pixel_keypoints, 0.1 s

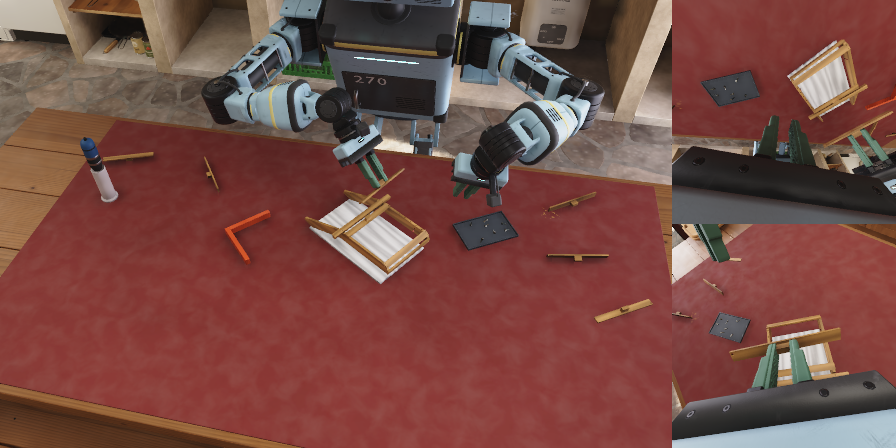R 102 -106 1468, 52 83 21, -69 55 -46, 17. L 289 -74 1396, -19 39 90, -97 -20 -12, 16. Base. Camera 1241, -3 -67 -74

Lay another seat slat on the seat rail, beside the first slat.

R523384495543443511535452514 L662422507633458506648459508
